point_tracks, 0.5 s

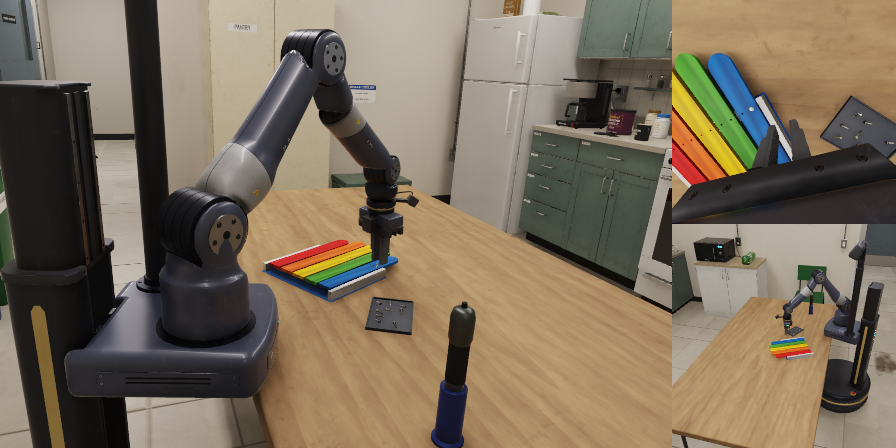R 107 82 1236, 1 94 35, 60 27 -75, 18. Base. Camera 522, 4 -95 -30
0: (379.8, 210.2, 1.195)
1: (373.5, 254.0, 1.250)
2: (383.8, 259.0, 1.222)
base: (0.000, 0.000, 0.000)

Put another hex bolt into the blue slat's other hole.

0: (401.9, 222.8, 1.177)
1: (382.9, 271.0, 1.155)
2: (402.9, 274.2, 1.141)
